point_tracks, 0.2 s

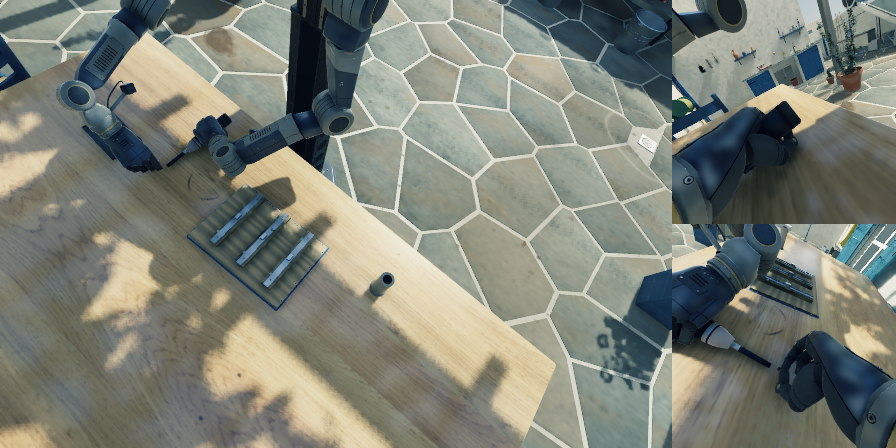R -510 -170 973, 2 27 96, 68 70 -21, 0, tips 18 41 106, 19 53 107, 7 45 63, -10 43 56, -22 42 51. L -380 -290 1092, -24 -10 97, 54 82 21, 0, tips 36 -63 102, 20 -35 71, 5 -34 71, -9 -29 66, -21 -29 65. Base. Camera 907, 17 -42 -89
0: (129.7, 141.7, 0.858)
1: (152.9, 160.5, 0.975)
2: (157.0, 165.2, 0.971)
3: (0.018, 0.041, 0.106)
4: (0.019, 0.053, 0.107)
5: (0.007, 0.045, 0.063)
6: (-0.010, 0.043, 0.056)
7: (-0.022, 0.042, 0.051)
10: (211.3, 124.9, 0.976)
11: (217.4, 134.5, 1.094)
12: (213.5, 129.0, 1.090)
13: (0.036, -0.063, 0.102)
14: (0.020, -0.035, 0.071)
15: (0.005, -0.034, 0.071)
16: (-0.009, -0.029, 0.066)
17: (-0.021, -0.029, 0.065)
base: (0.000, 0.000, 0.000)

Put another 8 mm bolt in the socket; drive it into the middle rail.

0: (135.3, 149.9, 0.875)
1: (157.5, 167.8, 0.992)
2: (161.3, 172.5, 0.988)
3: (0.019, 0.045, 0.103)
4: (0.020, 0.049, 0.105)
7: (-0.021, 0.041, 0.051)
10: (211.3, 125.2, 0.977)
11: (217.6, 134.5, 1.095)
12: (213.8, 129.0, 1.091)
13: (0.034, -0.065, 0.101)
14: (0.021, -0.044, 0.056)
15: (0.005, -0.043, 0.058)
16: (-0.010, -0.042, 0.057)
17: (-0.022, -0.041, 0.045)
